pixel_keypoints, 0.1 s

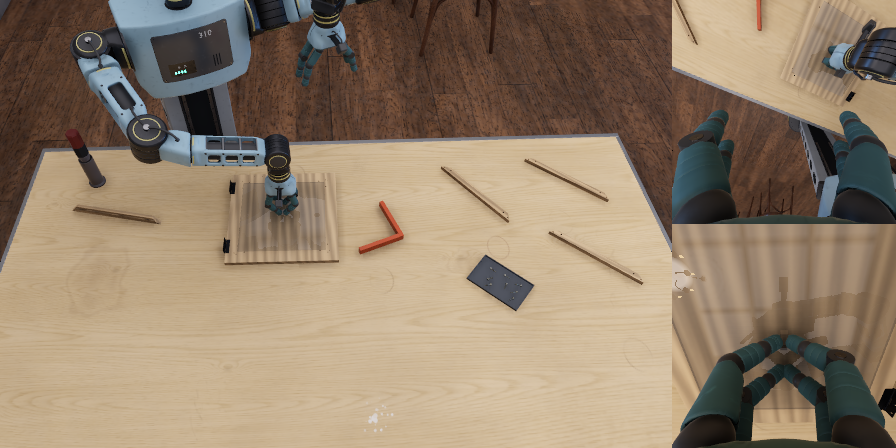R -150 -50 1520, -1 59 81, -100 2 -3, 1, tips 19 -8 131, 19 9 130, -19 5 130, -19 -5 130. L -23 -381 1327, -1 58 81, -90 34 -26, 112, tips 19 66 131, 19 -66 131, -19 -66 131, -19 66 131. Base. Camera 1995, 1 -59 -81

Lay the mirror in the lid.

R443430501449471501445471501t500524486i500463471m500467474r500533474 L490205500 B500500500
